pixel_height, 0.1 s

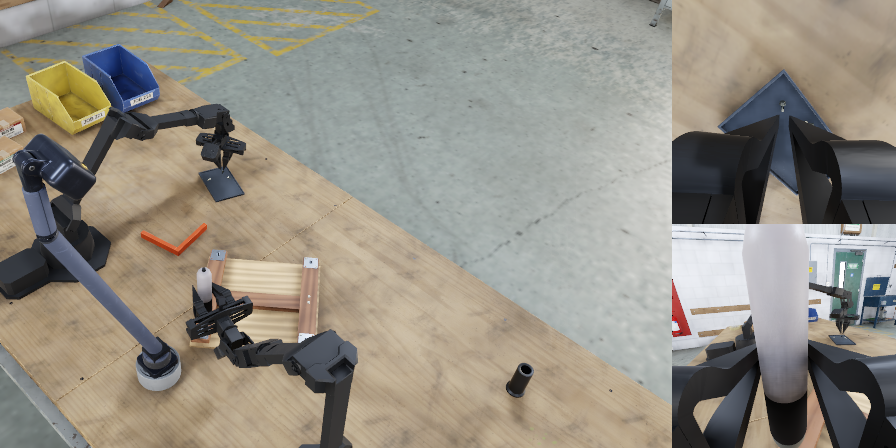R -189 1134 950, -56 -4 82, 82 1 57, 32. L -229 1301 1594, 0 100 0, 97 0 -22, 9. Camera 1339, 7 69 72, 99 -10 0

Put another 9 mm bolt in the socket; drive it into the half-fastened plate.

R201287205500500500490 L221166036500499500500
